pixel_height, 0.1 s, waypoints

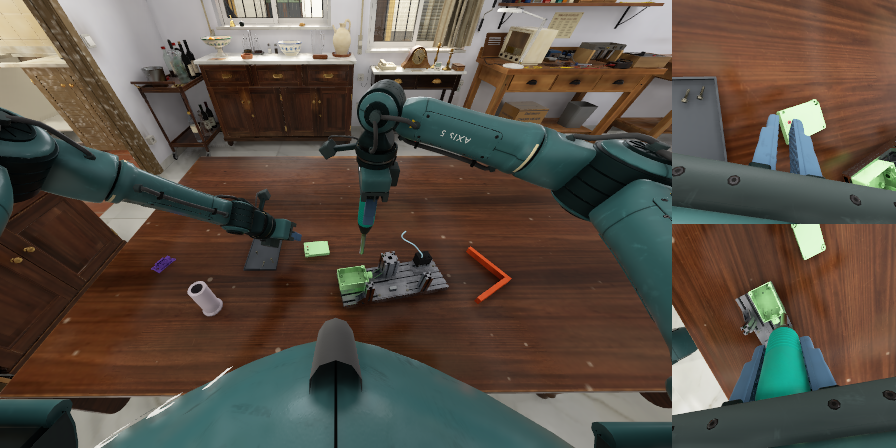R 67 321 356, 0 100 1, 3 -1 100, 36. L -123 498 442, 43 79 43, 89 -30 -34, 13. Base. Head 0 45. Camera 567, 0 71 71, 100 0 0

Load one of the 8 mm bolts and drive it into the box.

R367228223499502501464 L269239065458454520496 B500500500 E501499
